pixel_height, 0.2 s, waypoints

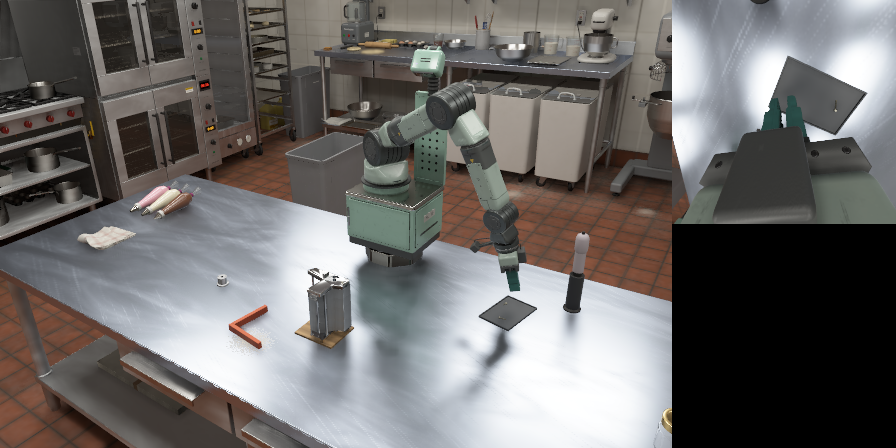R 474 880 1406, 25 97 -1, -25 5 -97, 11. Camera 947, -2 43 90, 100 4 0

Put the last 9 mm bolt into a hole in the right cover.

R513285063498482503500
